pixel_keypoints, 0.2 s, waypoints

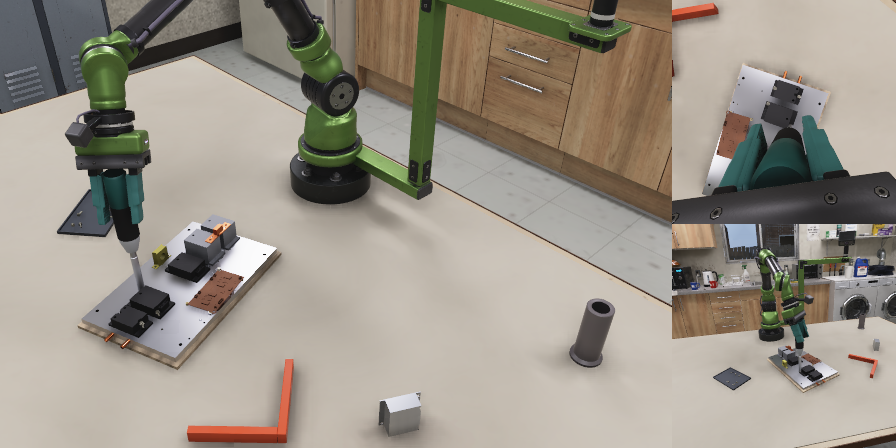R -321 -14 983, 2 96 27, -100 3 -3, 38. Camera 757, 0 -81 -59

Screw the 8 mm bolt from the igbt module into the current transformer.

R276364499292483499278483500
